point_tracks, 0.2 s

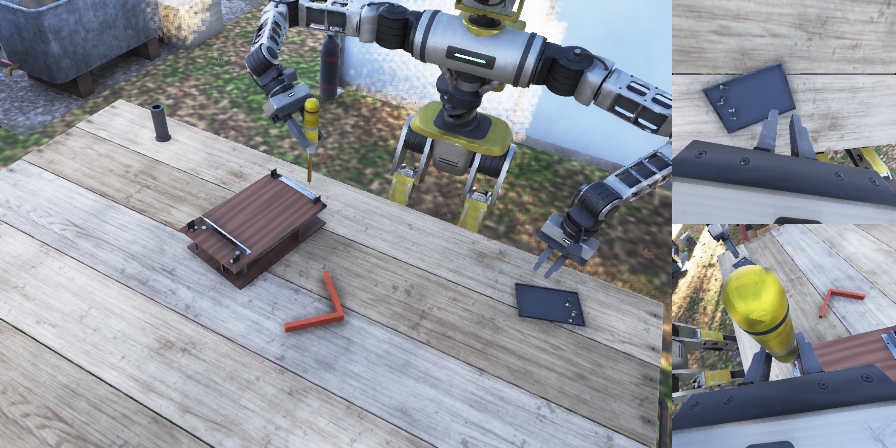R -57 -199 1159, 54 84 10, -67 50 -56, 33. L 468 101 1118, -25 71 66, -74 -58 34, 17. Base. Camera 921, 6 -71 -70
0: (282.5, 93.3, 1.146)
1: (318.4, 133.3, 1.174)
2: (302.6, 142.4, 1.144)
10: (573.1, 230.8, 1.038)
11: (535.7, 262.8, 1.124)
12: (550.4, 272.9, 1.112)
base: (0.000, 0.000, 0.000)

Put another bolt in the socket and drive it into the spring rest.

0: (281.2, 98.2, 1.157)
1: (315.5, 138.5, 1.182)
2: (302.8, 146.0, 1.158)
10: (589.2, 238.5, 1.036)
11: (555.3, 271.5, 1.124)
12: (571.6, 279.5, 1.113)
